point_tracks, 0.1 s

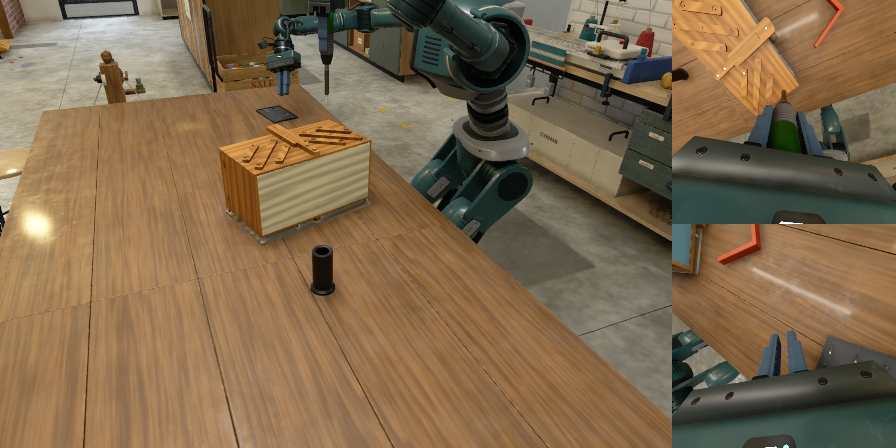R -171 -434 1616, 0 100 -1, -85 1 52, 11. L -23 -408 1119, -1 85 53, 24 -52 82, 31. Base. Camera 1373, 0 -85 -53
0: (282.5, 53.7, 1.617)
1: (286.4, 89.6, 1.608)
2: (278.9, 90.9, 1.624)
10: (324.9, -15.7, 1.055)
11: (327.7, 40.4, 1.140)
12: (322.0, 45.2, 1.098)
base: (0.000, 0.000, 0.000)

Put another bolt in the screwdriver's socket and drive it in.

0: (277.1, 55.8, 1.637)
1: (281.1, 93.1, 1.654)
2: (274.7, 93.3, 1.673)
10: (329.1, -10.5, 1.029)
11: (330.4, 48.0, 1.102)
12: (328.0, 50.2, 1.084)
